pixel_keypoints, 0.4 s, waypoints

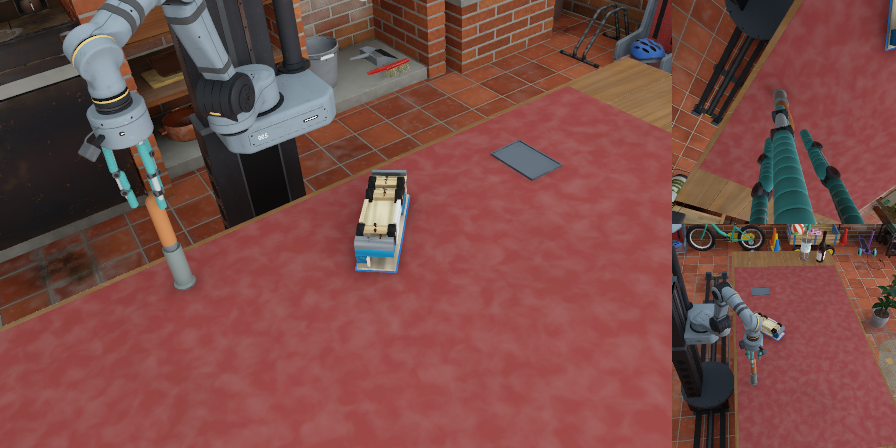R -360 -55 1202, 12 76 64, 94 -29 16, 54. Base. Camera 906, -13 -77 -63

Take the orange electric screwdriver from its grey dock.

R313449561313526557349510557
